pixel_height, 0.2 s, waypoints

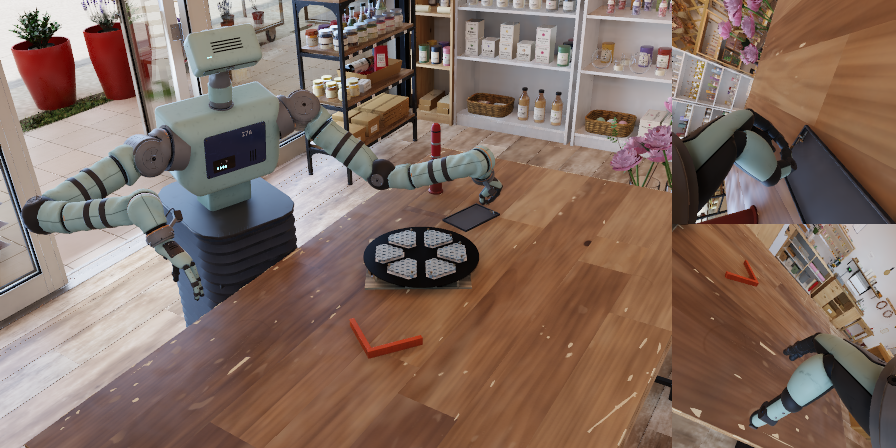R -400 859 1314, 1 100 0, 70 -1 -71, 81, tips 13 -11 103, 18 87 105, 3 89 105. L 385 966 1832, -22 96 20, -79 -5 -61, 0, tips 15 -34 90, 16 -46 91, 6 -36 57. Base. Camera 1007, -3 48 88, 100 7 0

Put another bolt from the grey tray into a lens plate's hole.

R187285149t500500500i500501499m500500500 L485202043504508503501t500500500i500502499m500500500
